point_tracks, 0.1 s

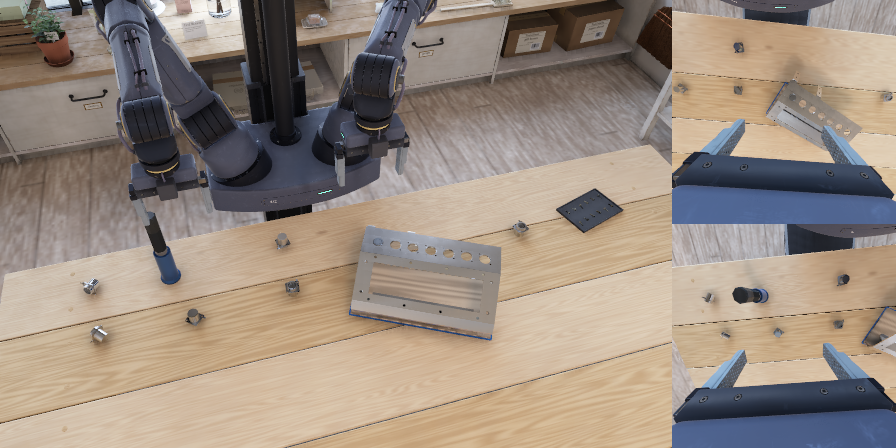R -308 -24 1092, 1 66 75, 96 -20 17, 110. L 68 -101 1111, 1 67 74, 96 -20 17, 110. Base. Camera 1092, -1 -67 -75
0: (161.4, 165.1, 1.002)
1: (142.0, 217.5, 1.081)
2: (209.8, 204.3, 1.103)
10: (371.9, 123.5, 1.021)
11: (400.5, 165.9, 1.122)
12: (337.8, 178.3, 1.100)
base: (0.000, 0.000, 0.000)

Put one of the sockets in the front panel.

0: (160.4, 162.1, 0.997)
1: (140.9, 215.1, 1.076)
2: (209.0, 201.8, 1.098)
10: (372.0, 119.9, 1.015)
11: (400.8, 162.9, 1.115)
12: (337.7, 175.2, 1.093)
